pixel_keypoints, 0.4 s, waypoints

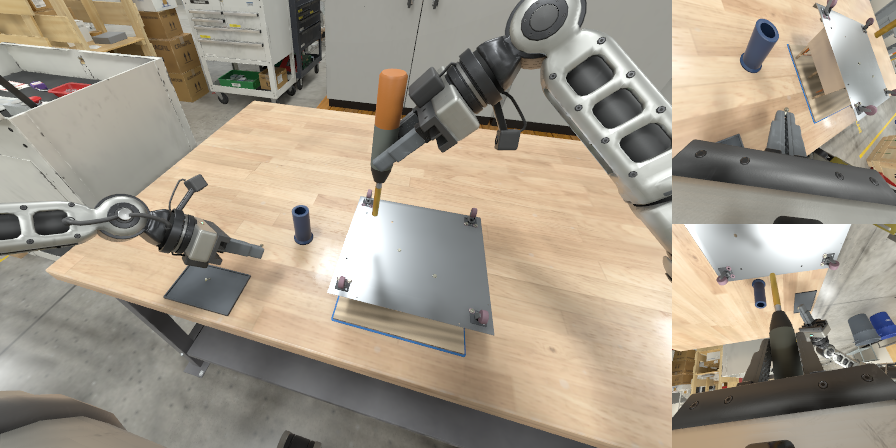R 70 -104 400, -67 45 59, -13 71 -69, 34. L -152 51 516, 72 28 64, 60 23 -77, 2. Base. Head 16 46. Camera 511, 0 -70 -72

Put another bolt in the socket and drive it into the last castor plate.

R576291467506380439506392497 L368498543437526484437519478 B500500500 E501500
